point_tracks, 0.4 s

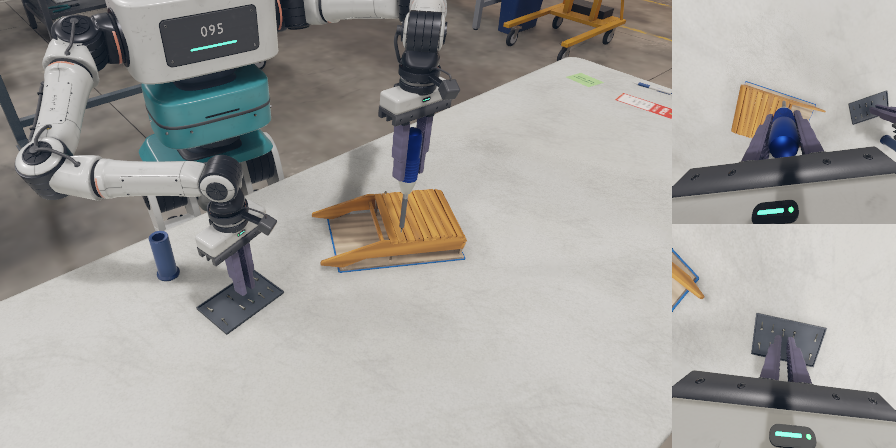R -178 118 1055, 3 74 67, -64 53 -56, 11. L 137 -103 1022, -1 79 62, -82 35 -46, 37. Base. Camera 809, 0 -77 -63
0: (233.8, 239.1, 0.975)
1: (249.2, 278.9, 1.064)
2: (237.5, 288.4, 1.046)
10: (414.0, 110.1, 0.948)
11: (395.8, 172.8, 1.009)
12: (418.7, 163.7, 1.036)
base: (0.000, 0.000, 0.000)

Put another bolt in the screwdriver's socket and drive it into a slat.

0: (233.9, 244.7, 0.972)
1: (246.6, 286.2, 1.059)
2: (232.2, 294.8, 1.040)
10: (414.8, 116.1, 0.950)
11: (400.3, 177.4, 1.015)
12: (420.0, 169.7, 1.035)
